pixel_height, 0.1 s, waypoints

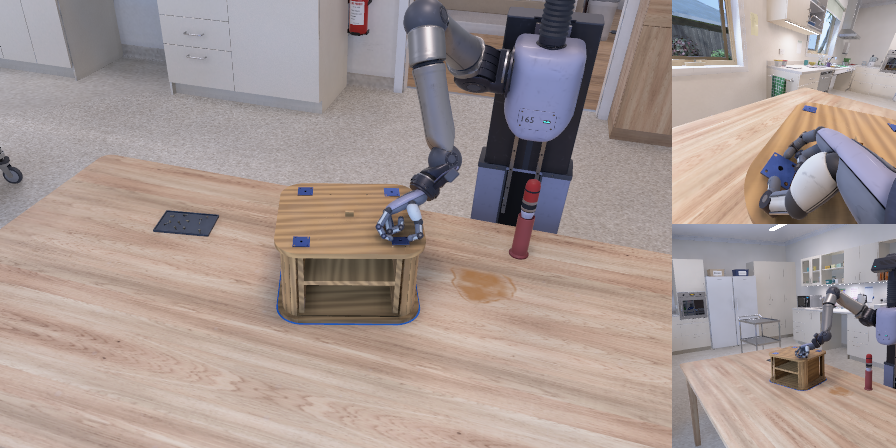R 136 723 1007, 0 72 -69, -100 0 0, 17, tips 15 19 91, 14 60 91, 5 38 53, -8 36 47. Base. Camera 912, 0 56 83, 100 -1 0

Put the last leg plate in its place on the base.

R397242188500500500486t499506499i501494497m500500500r500500500 B500501500
